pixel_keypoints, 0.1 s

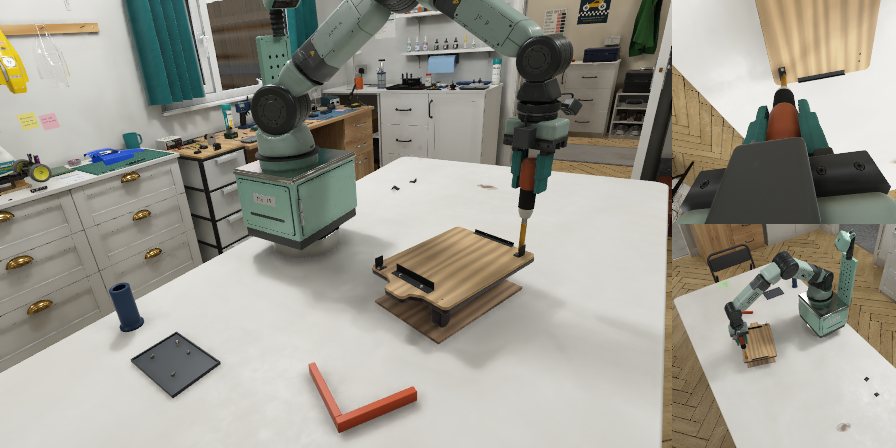R 369 -78 778, 8 91 42, -59 -29 75, 34. Camera 517, -8 -91 -41

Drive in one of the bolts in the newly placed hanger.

R698341499702441504681433494
